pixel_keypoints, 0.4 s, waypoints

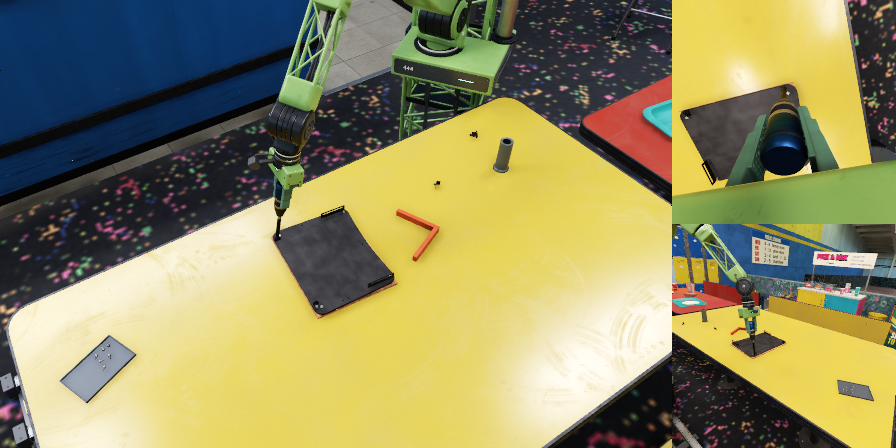R -143 -58 1506, -16 73 66, -46 -65 61, 36. Base. Camera 1971, -3 -68 -73

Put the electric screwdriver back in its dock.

R457410507451469511447462497
